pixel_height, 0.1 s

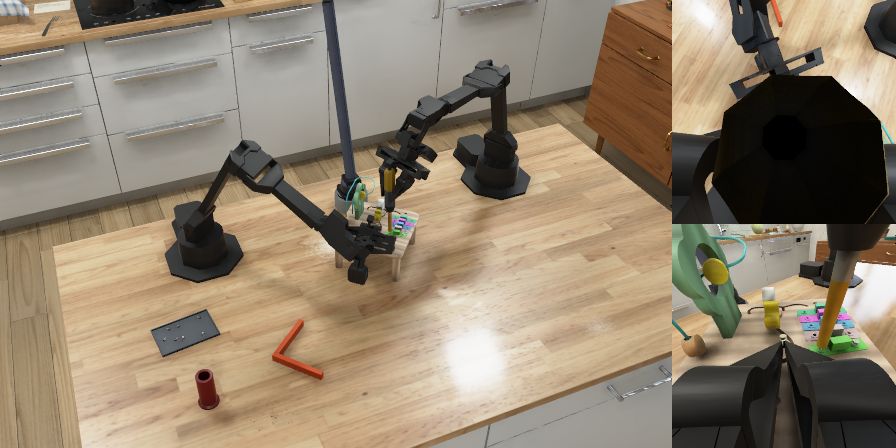R 88 1197 1464, 31 40 86, 94 1 -34, 2. L 120 1076 1456, -34 90 -29, -67 -2 74, 28. Camera 1310, -1 63 78, 100 1 0

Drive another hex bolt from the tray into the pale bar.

R375229113500500500498 L388194234500500500495
